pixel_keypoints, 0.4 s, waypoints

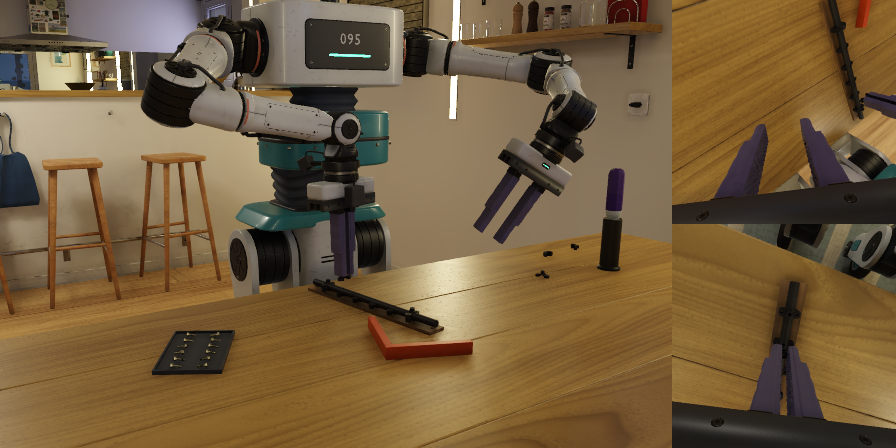R 15 83 1166, 3 98 19, 74 -16 66, 7. L 292 12 1175, -52 83 21, -82 -42 -40, 41. Base. Camera 379, 0 -98 -20

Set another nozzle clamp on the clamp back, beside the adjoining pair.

R506483503502578505510575501 L695426527648496534675518519 B500500500
